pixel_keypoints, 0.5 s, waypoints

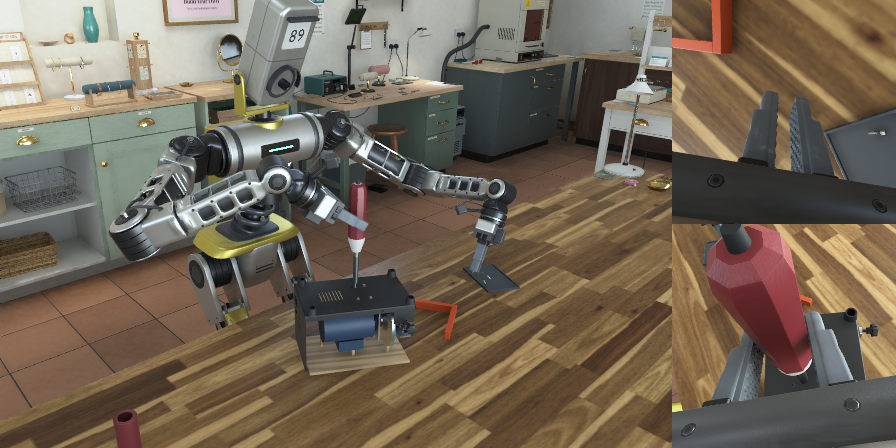R 44 -6 1230, 77 42 48, 34 36 -87, 33. L 365 113 1553, -32 95 1, 40 12 91, 11. Base. Camera 1531, 0 -93 -38

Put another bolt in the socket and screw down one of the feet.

R475455500516487496524498503 L659495519655555538647558546 B500500500
